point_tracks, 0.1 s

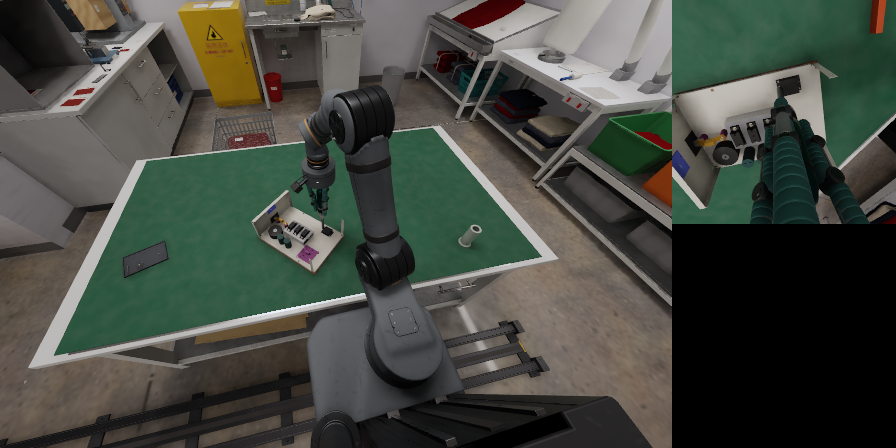R -51 -59 813, 0 61 80, 100 4 -4, 30. Base. Camera 772, 0 -60 -80
0: (318.8, 182.0, 0.717)
1: (314.0, 206.6, 0.814)
2: (327.7, 207.1, 0.812)
base: (0.000, 0.000, 0.000)

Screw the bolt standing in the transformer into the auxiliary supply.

0: (318.8, 181.7, 0.716)
1: (318.0, 206.6, 0.811)
2: (323.6, 206.8, 0.811)
